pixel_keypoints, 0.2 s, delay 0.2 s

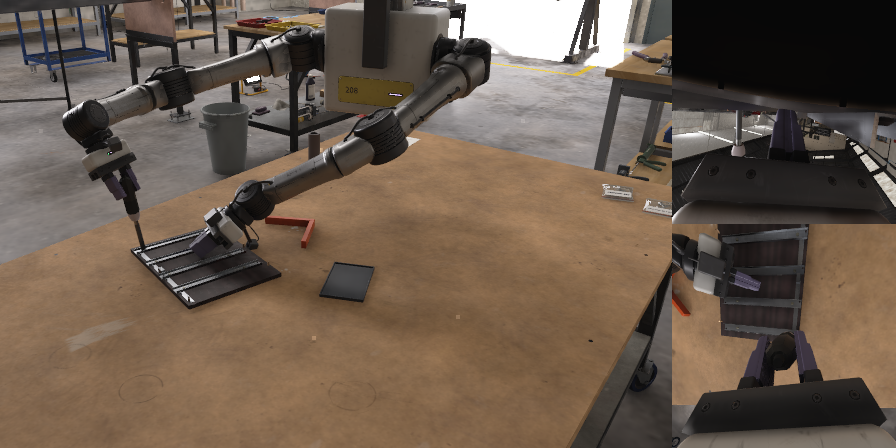R -471 -76 1384, 45 88 19, -62 45 -65, 27. L -320 58 1433, -75 66 -5, 40 39 -83, 0. Base. Camera 705, 2 -90 -43

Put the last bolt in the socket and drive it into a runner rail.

R262379498294447493286453505 L403493505366546506364541506 B500500500
